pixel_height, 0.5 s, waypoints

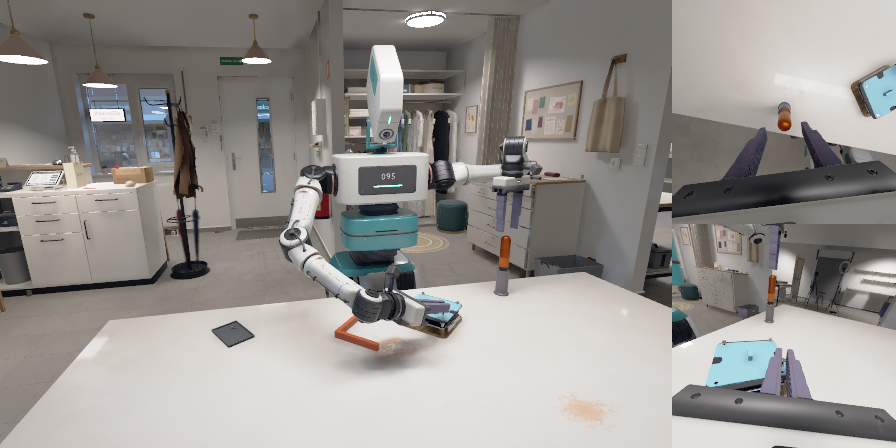R 278 449 880, 83 27 49, 51 0 -86, 8. L 560 296 1138, 0 100 0, -86 0 -50, 64. Base. Camera 535, -1 24 97, 100 2 0

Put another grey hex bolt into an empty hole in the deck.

R442308081500500500492 L506225239500500500500 B500500500
